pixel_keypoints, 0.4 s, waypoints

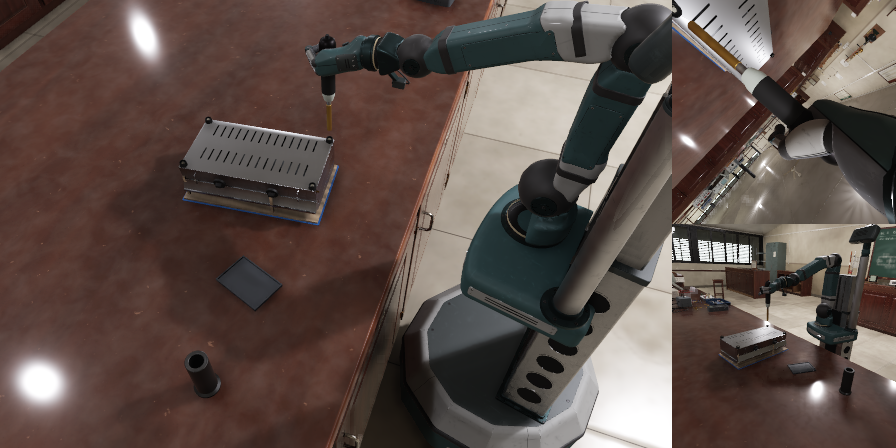R -45 -362 1117, -47 -59 66, -86 46 -20, 0, tips 35 61 104, 20 35 71, 5 34 71. Base. Camera 944, -1 -63 -78

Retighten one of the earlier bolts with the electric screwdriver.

R505268499481231499473236499t499503499i502511484m501509485 B500500500
